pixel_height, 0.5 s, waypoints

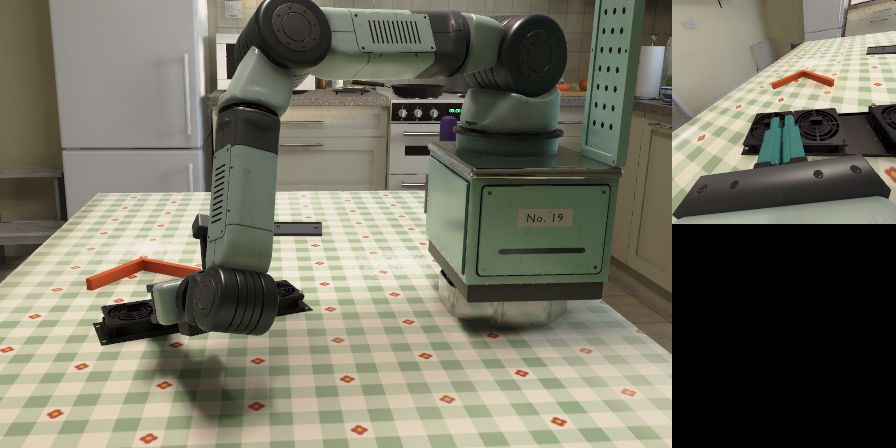R -232 341 908, -56 27 79, 82 0 58, 6. Camera 400, 0 25 97, 100 -1 0

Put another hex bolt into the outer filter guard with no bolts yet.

R163298052500500500494
